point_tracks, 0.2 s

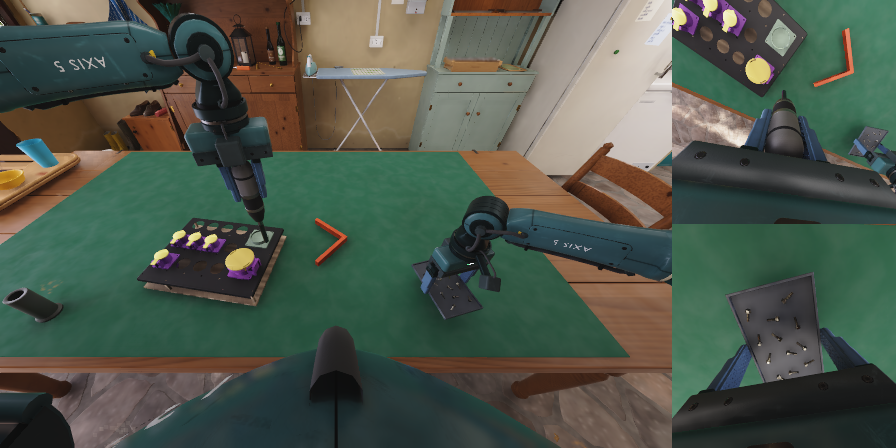R 262 140 536, 1 72 69, -97 18 -18, 96. L -158 -59 411, 0 71 70, 97 -18 18, 35. Base. Head 0 44. Camera 535, 0 -72 -70
0: (464.3, 249.2, 0.452)
1: (465.4, 275.9, 0.546)
2: (422.8, 287.0, 0.525)
10: (226.3, 124.1, 0.327)
11: (264.2, 188.5, 0.416)
12: (233.1, 193.3, 0.406)
base: (0.000, 0.000, 0.000)
head: (0.001, 0.769)

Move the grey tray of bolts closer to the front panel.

0: (464.9, 248.3, 0.450)
1: (464.1, 275.8, 0.543)
2: (425.0, 285.9, 0.523)
10: (225.5, 123.3, 0.326)
11: (261.1, 188.5, 0.414)
12: (235.4, 192.5, 0.406)
base: (0.000, 0.033, 0.000)
